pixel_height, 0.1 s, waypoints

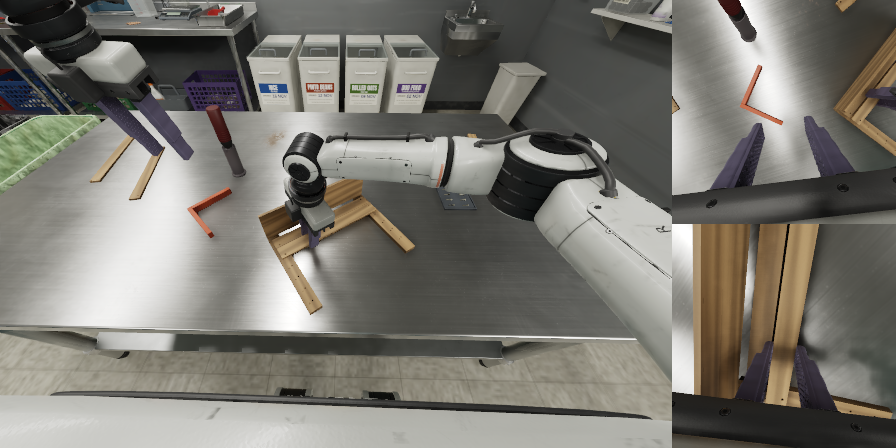R -67 466 338, -8 99 12, 54 14 -83, 30. L -315 239 377, 4 98 20, 98 0 -20, 56. Base. Head 2 51. Camera 495, 0 78 63, 100 0 0

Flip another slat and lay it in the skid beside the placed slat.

R309236028500500500508 L168148255500500500500 B500500500 E499500
